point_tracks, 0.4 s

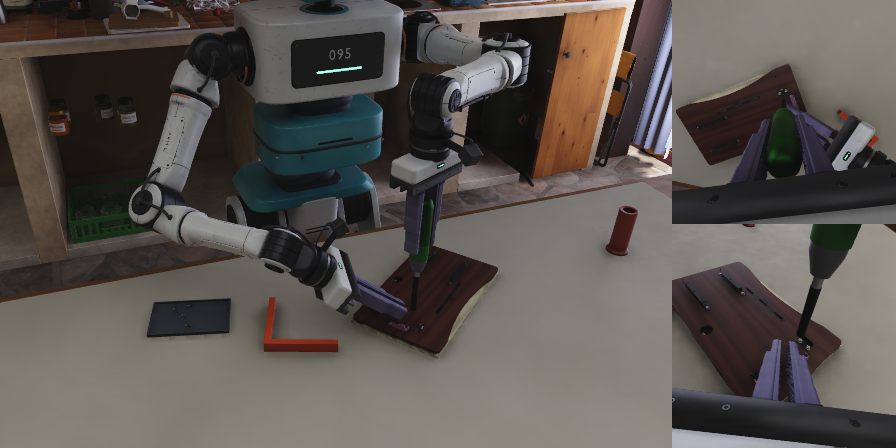R 113 157 1160, 79 44 43, 17 52 -84, 9. L 143 30 1067, -2 86 52, -71 35 -61, 32. Base. Camera 774, 2 -85 -52
0: (345.3, 282.0, 1.109)
1: (394.1, 302.6, 1.172)
2: (398.1, 312.6, 1.148)
10: (425.4, 177.6, 1.005)
11: (408.9, 246.2, 1.051)
12: (428.2, 234.9, 1.083)
base: (0.000, 0.000, 0.000)

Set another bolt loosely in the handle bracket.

0: (320.7, 267.0, 1.089)
1: (368.8, 292.4, 1.155)
2: (371.7, 302.8, 1.130)
10: (403.6, 158.2, 0.997)
11: (394.3, 224.8, 1.053)
12: (402.1, 220.6, 1.065)
